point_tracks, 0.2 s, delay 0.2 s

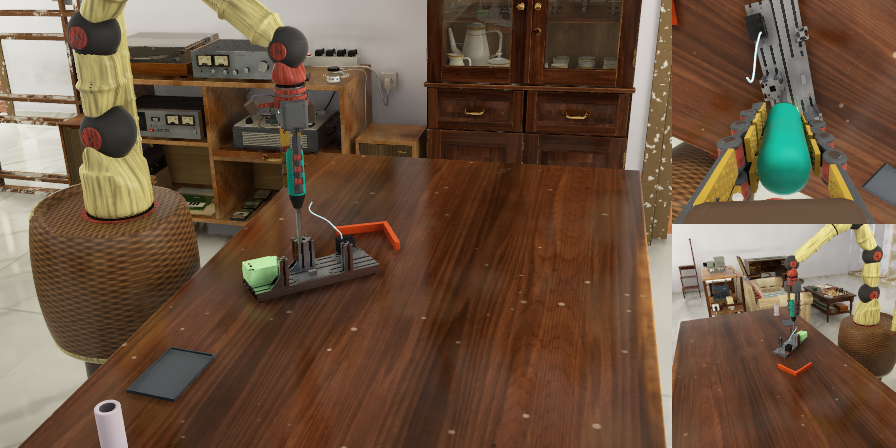R -84 -91 1694, 4 92 39, 24 37 -90, 36. Base. Camera 809, -4 -92 -39
0: (291.4, 124.1, 1.647)
1: (292.3, 175.2, 1.719)
2: (297.6, 183.7, 1.669)
base: (0.000, 0.000, 0.000)

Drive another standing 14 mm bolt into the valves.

0: (291.7, 124.1, 1.647)
1: (292.1, 176.0, 1.715)
2: (298.1, 182.9, 1.674)
